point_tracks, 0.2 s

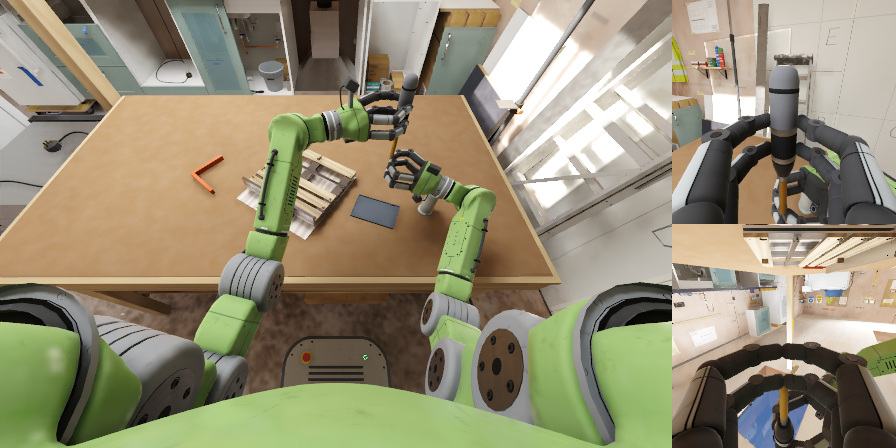R 145 -174 653, -86 -47 19, -50 74 -46, 0, tips 18 -7 130, 18 5 130, -18 6 130, -18 -7 130. L 146 -253 521, 95 -27 15, 31 81 -50, 23, tips 18 19 146, 18 -20 146, -18 -19 146, -18 20 145. Base. Head 0 58. Camera 1405, 0 -53 -85
0: (426.3, 179.6, 0.630)
1: (387.7, 159.2, 0.658)
2: (384.9, 163.6, 0.649)
3: (0.018, -0.007, 0.130)
4: (0.018, 0.005, 0.130)
5: (-0.018, 0.006, 0.130)
6: (-0.018, -0.007, 0.130)
10: (349.9, 121.0, 0.503)
11: (404.5, 115.8, 0.510)
12: (395.9, 105.0, 0.532)
13: (0.018, 0.019, 0.146)
14: (0.018, -0.020, 0.146)
15: (-0.018, -0.019, 0.146)
16: (-0.018, 0.020, 0.145)
base: (0.000, 0.000, 0.000)
head: (0.000, 1.011)

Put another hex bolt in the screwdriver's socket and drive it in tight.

0: (425.4, 181.4, 0.636)
1: (387.2, 161.0, 0.664)
2: (384.4, 165.4, 0.655)
3: (0.018, -0.005, 0.129)
4: (0.018, 0.002, 0.128)
5: (-0.018, 0.003, 0.128)
6: (-0.018, -0.003, 0.128)
10: (349.9, 120.6, 0.502)
11: (403.1, 113.4, 0.513)
12: (397.4, 106.3, 0.527)
13: (0.018, -0.011, 0.130)
14: (0.019, 0.024, 0.119)
15: (-0.017, 0.024, 0.119)
16: (-0.017, -0.022, 0.120)
